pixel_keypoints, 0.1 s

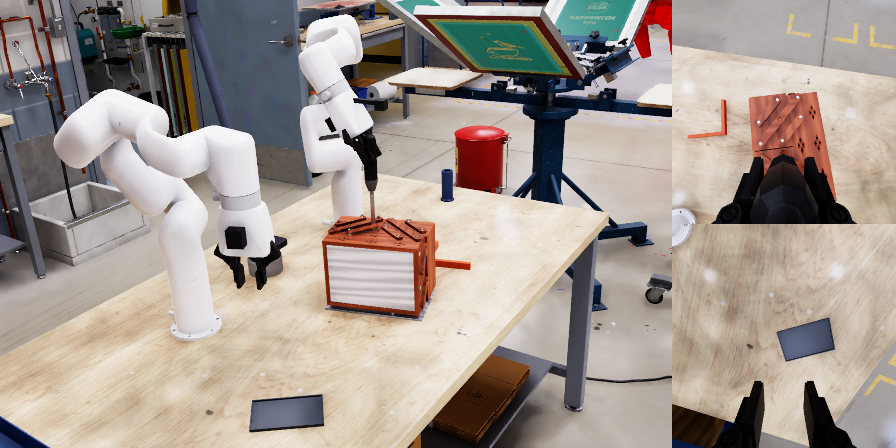R -168 100 1377, 6 92 39, 97 3 -23, 34. L 78 -176 1707, 50 86 12, -46 38 -81, 34. Camera 907, -7 -92 -39

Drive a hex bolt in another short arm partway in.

L507325500529392508533388492
